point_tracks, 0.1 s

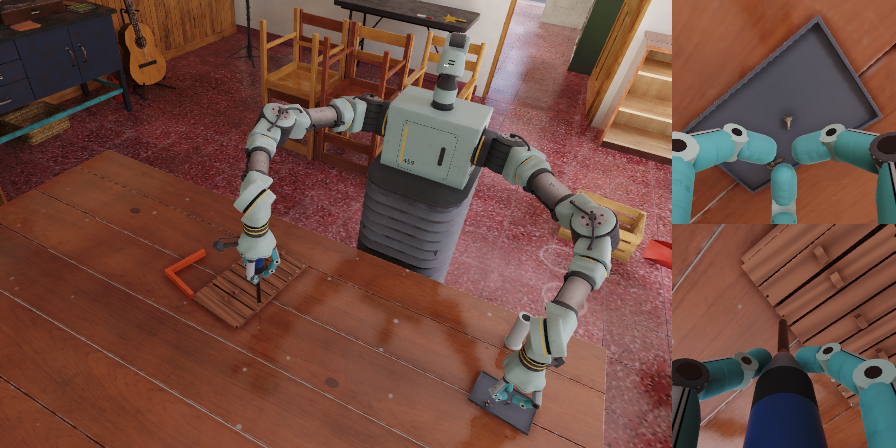R -203 128 1156, -9 76 65, 20 -62 76, 21, tips 0 -19 146, 17 8 146, -17 8 146. L 408 409 1062, -10 76 64, 72 50 -48, 14, tips 0 15 132, 13 -7 133, -13 -8 132. Base. Camera 997, 8 -77 -64
0: (255.4, 238.2, 1.078)
1: (253.8, 278.1, 1.140)
2: (259.2, 266.8, 1.171)
3: (0.000, -0.019, 0.146)
4: (0.017, 0.008, 0.146)
5: (-0.017, 0.008, 0.146)
10: (525.8, 367.1, 0.986)
11: (513.4, 400.1, 1.054)
12: (500.6, 390.4, 1.070)
13: (0.000, 0.015, 0.132)
14: (0.013, -0.007, 0.133)
15: (-0.013, -0.008, 0.132)
base: (0.000, 0.000, 0.000)

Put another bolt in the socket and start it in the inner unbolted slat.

0: (255.8, 239.0, 1.080)
1: (255.0, 276.6, 1.147)
2: (258.4, 269.5, 1.167)
3: (-0.001, 0.000, 0.136)
4: (-0.013, -0.007, 0.124)
5: (0.011, -0.006, 0.126)
10: (525.9, 369.5, 0.988)
11: (514.6, 402.5, 1.056)
12: (501.4, 393.3, 1.072)
13: (0.000, 0.016, 0.132)
14: (0.012, -0.007, 0.132)
15: (-0.012, -0.007, 0.132)
